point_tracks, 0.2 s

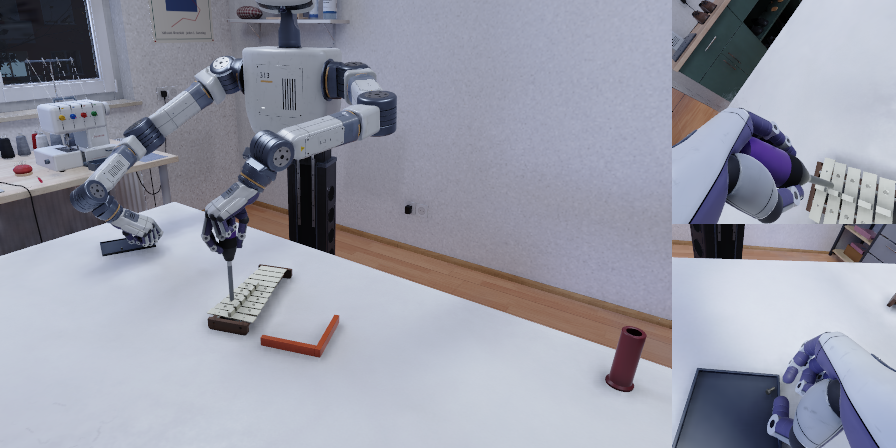R -565 59 1430, -5 76 65, 99 -4 12, 7, tips 17 32 107, 18 63 108, 6 43 75, -10 40 66, -21 39 59. L -231 43 1020, 0 93 36, 89 -16 42, 27, tips 15 -22 124, 24 -65 125, 6 -65 125, -10 -44 56, -22 -42 51. Base. Camera 617, 1 -93 -38
0: (136.2, 211.8, 1.352)
1: (140.5, 243.2, 1.428)
2: (149.8, 242.7, 1.432)
3: (0.017, 0.032, 0.107)
4: (0.018, 0.063, 0.108)
5: (0.006, 0.043, 0.075)
6: (-0.010, 0.040, 0.066)
7: (-0.021, 0.039, 0.059)
10: (221.4, 189.4, 0.977)
11: (236.9, 241.5, 1.030)
12: (215.0, 245.5, 1.010)
13: (0.015, -0.022, 0.124)
14: (0.024, -0.065, 0.125)
15: (0.006, -0.065, 0.125)
16: (-0.010, -0.044, 0.056)
17: (-0.022, -0.042, 0.051)
base: (0.000, 0.000, 0.000)

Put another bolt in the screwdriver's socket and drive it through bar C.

0: (136.3, 211.7, 1.352)
1: (140.6, 243.1, 1.428)
2: (149.8, 242.7, 1.432)
3: (0.018, 0.032, 0.107)
4: (0.018, 0.062, 0.108)
6: (-0.010, 0.040, 0.065)
10: (225.1, 188.1, 0.972)
11: (236.7, 240.7, 1.025)
12: (222.7, 244.2, 1.008)
13: (0.018, -0.057, 0.110)
14: (0.021, -0.049, 0.119)
15: (0.006, -0.052, 0.120)
17: (-0.021, -0.042, 0.051)
